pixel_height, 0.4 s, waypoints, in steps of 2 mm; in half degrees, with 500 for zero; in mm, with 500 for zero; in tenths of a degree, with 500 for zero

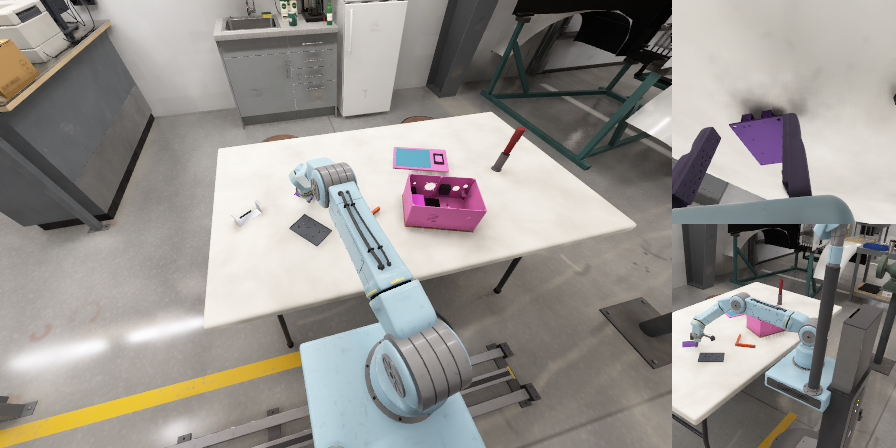R -118 782 769, 2 94 34, -44 31 -84, 60. Base. Camera 1564, 0 78 63, 100 0 0

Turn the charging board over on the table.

R308199387 B500500500
